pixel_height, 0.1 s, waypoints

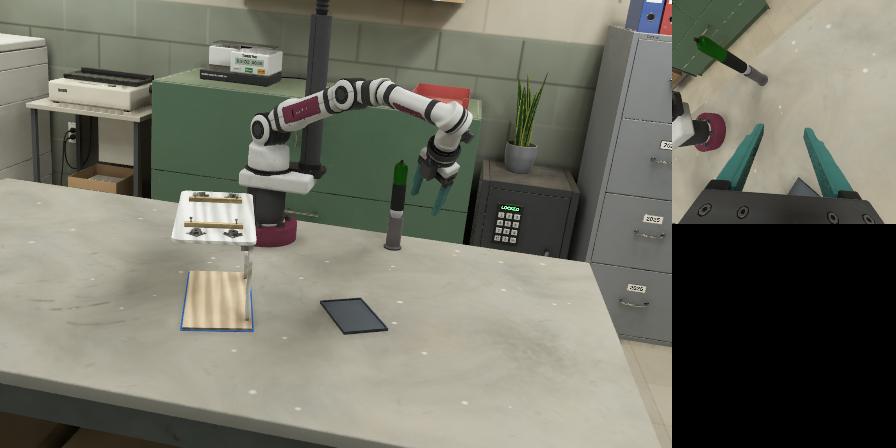R 241 455 1568, -6 85 53, 66 43 -62, 58. Camera 669, 3 32 95, 100 -9 0

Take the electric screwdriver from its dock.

R446197204483489512500
